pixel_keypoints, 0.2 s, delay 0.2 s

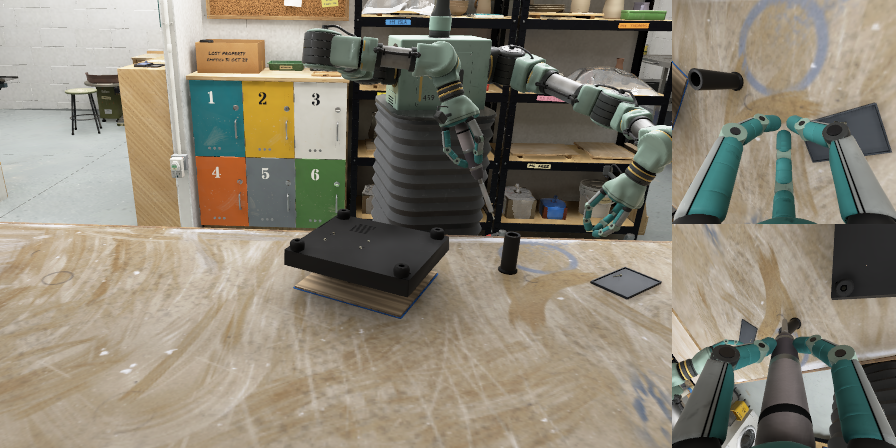R 323 -153 1313, 34 94 8, -34 5 94, 23, tips 0 -18 147, 17 10 146, -18 10 146. L 630 11 1352, -38 77 51, 75 -6 66, 9, tips 0 12 146, 11 -6 146, -11 -6 147. Base. Camera 641, 1 -93 -38

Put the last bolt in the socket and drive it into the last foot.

R577327468593403474582404479t502529482i461479464m540479467 L794454507768517498761513508t500500500i500500500m500500500 B500500500
